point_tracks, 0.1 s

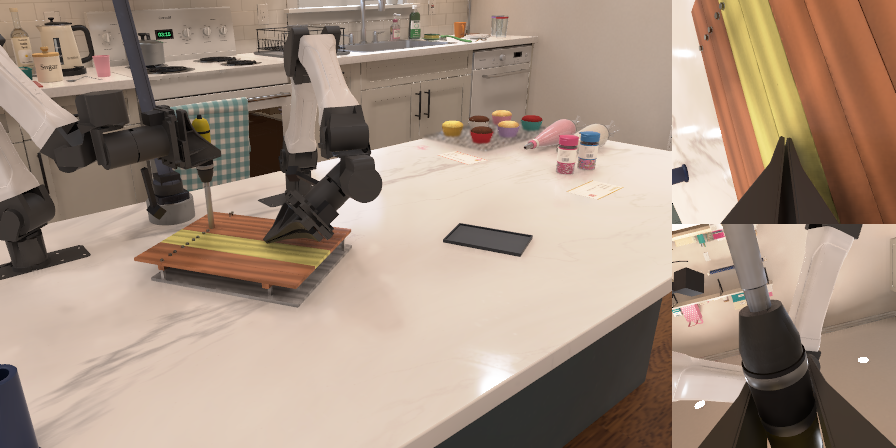R -232 -131 1054, 73 -30 61, -68 -27 69, 31. L -118 23 1017, -71 70 -5, 59 63 50, 2. Camera 1209, -3 -93 -37
0: (148.6, 167.2, 0.981)
1: (216.9, 154.2, 1.037)
2: (202.1, 149.2, 1.072)
10: (316.9, 188.9, 1.022)
11: (272.7, 239.8, 1.022)
12: (264.8, 232.3, 1.011)

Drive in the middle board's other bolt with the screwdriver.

0: (148.6, 167.2, 0.981)
1: (215.3, 153.8, 1.040)
2: (203.5, 149.7, 1.069)
10: (316.9, 188.9, 1.022)
11: (272.7, 239.8, 1.022)
12: (264.8, 232.2, 1.011)
